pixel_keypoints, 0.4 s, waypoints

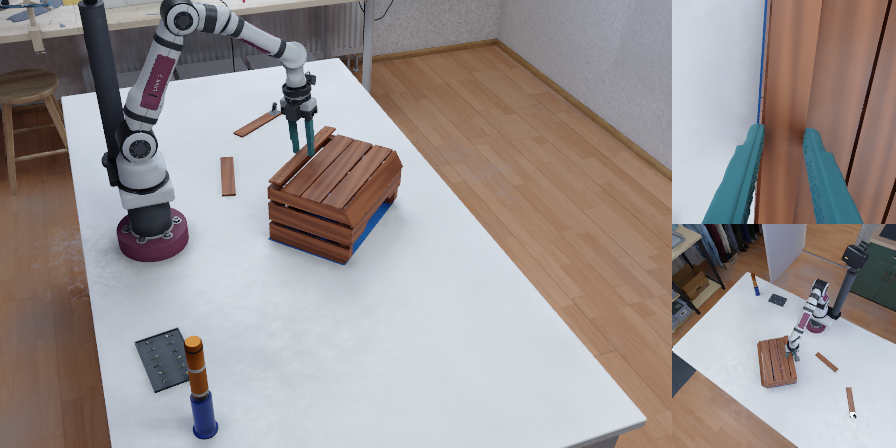R -81 -186 1809, 7 82 57, 89 20 -40, 31. Camera 1144, 2 -79 -61

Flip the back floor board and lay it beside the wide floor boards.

R462327504463391500470393507
